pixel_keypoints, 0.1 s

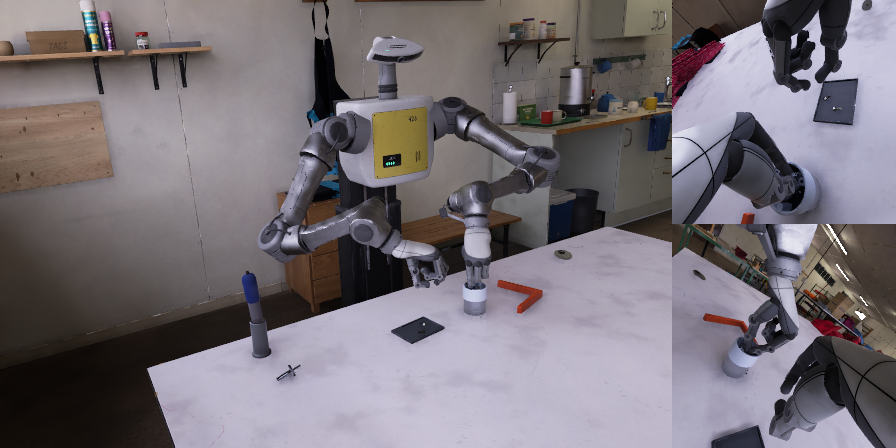R 245 156 1319, 32 92 25, 94 -27 -21, 1, tips 18 38 122, 19 64 123, 7 47 80, -11 43 72. L 362 158 1386, 9 88 46, 12 -47 87, 0, tips 17 -41 134, 18 -56 133, 7 -49 68, -11 -46 60. Base. Camera 1427, -7 -95 -29

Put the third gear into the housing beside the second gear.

R582526500590592500600588499t500500500i500500500m500500500r500500500 L635529500633583500634590500t501483494i502512495m500500500r500501501 B500500500
